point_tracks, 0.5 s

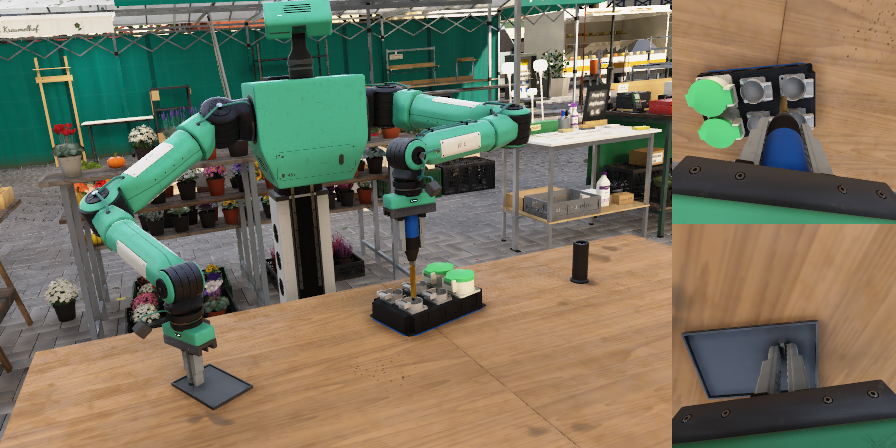R -286 313 1148, 7 96 27, -78 -11 61, 8. L 175 46 1302, 9 96 26, -95 16 -28, 36. Base. Camera 600, -7 -96 -27
0: (186.2, 322.8, 1.116)
1: (199.0, 378.6, 1.139)
2: (190.2, 374.7, 1.157)
10: (407.7, 192.0, 1.271)
11: (399.4, 244.7, 1.295)
12: (421.3, 240.6, 1.310)
base: (0.000, 0.000, 0.000)

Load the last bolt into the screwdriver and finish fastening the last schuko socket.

0: (186.6, 323.3, 1.117)
1: (198.2, 378.4, 1.143)
2: (191.9, 375.7, 1.155)
10: (408.4, 191.3, 1.271)
11: (407.1, 242.8, 1.299)
12: (414.9, 241.3, 1.304)
